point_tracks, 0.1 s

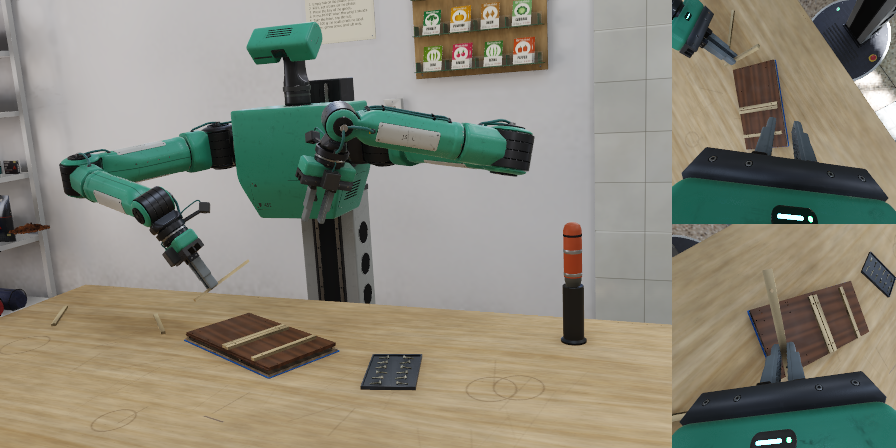R -277 130 1584, 59 81 5, 40 -25 -88, 9. L -46 -17 1509, -26 90 35, 92 12 38, 24. Base. Camera 528, -8 -98 -19
0: (176.5, 238.1, 1.578)
1: (207.6, 283.2, 1.597)
2: (210.9, 280.9, 1.571)
10: (327.9, 161.7, 1.467)
11: (322.8, 216.2, 1.518)
12: (303.1, 213.5, 1.501)
base: (0.000, 0.000, 0.000)

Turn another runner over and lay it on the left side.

0: (182.2, 240.1, 1.570)
1: (207.5, 288.3, 1.590)
2: (210.6, 287.4, 1.573)
10: (331.4, 155.4, 1.460)
11: (334.6, 212.0, 1.503)
12: (314.4, 211.6, 1.487)
